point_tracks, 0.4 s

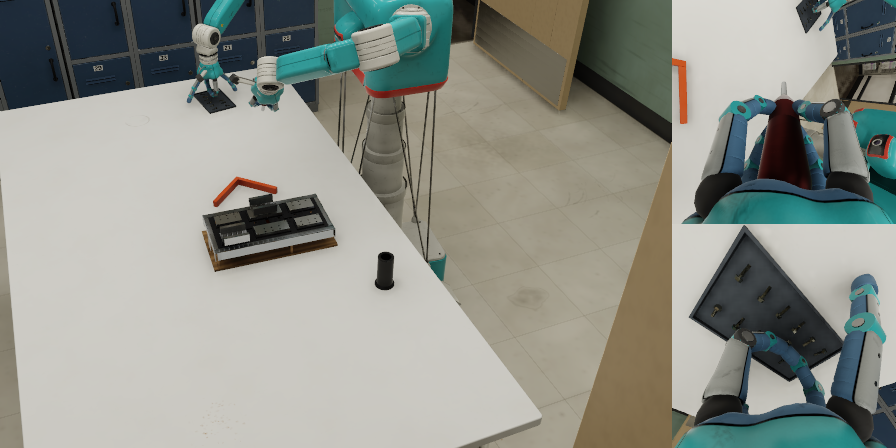R -419 -436 2556, -1 80 61, -52 -52 68, 0, tips 0 -4 112, 84 0 118, 0 4 112, -83 0 117. L -191 -342 2046, -15 12 98, -56 -83 1, 27, tips 0 21 123, 21 0 123, 0 -19 122, -19 0 122. Base. Camera 1233, 1 -79 -61
0: (208.2, 61.9, 2.483)
1: (212.7, 95.8, 2.549)
2: (210.3, 93.4, 2.563)
3: (0.000, -0.004, 0.112)
4: (0.084, 0.000, 0.118)
5: (0.000, 0.004, 0.112)
6: (-0.083, 0.000, 0.117)
10: (267.3, 84.1, 1.928)
11: (259.8, 90.2, 2.046)
12: (269.3, 104.4, 2.045)
13: (0.000, 0.021, 0.123)
14: (0.021, 0.000, 0.123)
15: (0.000, -0.019, 0.122)
16: (-0.019, 0.000, 0.122)
base: (0.000, 0.000, 0.000)

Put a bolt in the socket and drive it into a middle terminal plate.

0: (208.0, 64.5, 2.491)
1: (212.6, 98.2, 2.557)
2: (210.2, 95.7, 2.571)
3: (0.000, -0.001, 0.109)
4: (0.085, 0.000, 0.118)
5: (0.000, -0.001, 0.108)
10: (267.3, 83.9, 1.927)
11: (261.3, 92.3, 2.045)
12: (267.8, 101.9, 2.045)
13: (0.002, -0.009, 0.103)
14: (-0.019, 0.008, 0.089)
15: (0.011, 0.010, 0.103)
16: (0.011, 0.011, 0.102)
